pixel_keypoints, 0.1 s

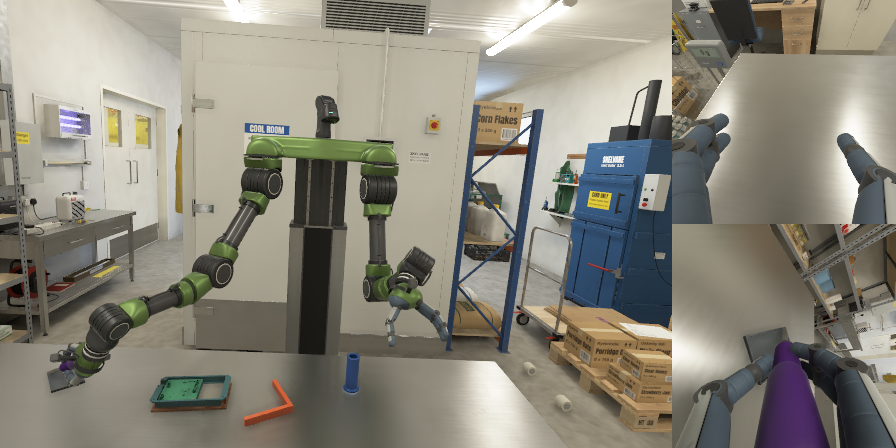R -736 391 1001, -79 35 50, -16 -91 38, 17, tips 0 -18 144, 12 15 146, -12 19 146. L 206 284 910, 15 73 -66, -99 10 -11, 118, tips 0 68 145, 12 -67 146, -12 -67 147. Base. Camera 1433, 6 -98 -17

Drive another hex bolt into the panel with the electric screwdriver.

R254698500234715502235703498t500527486i500480492m500476490 L567605500556673501605661500t500500500i500501500m500501500 B500500500
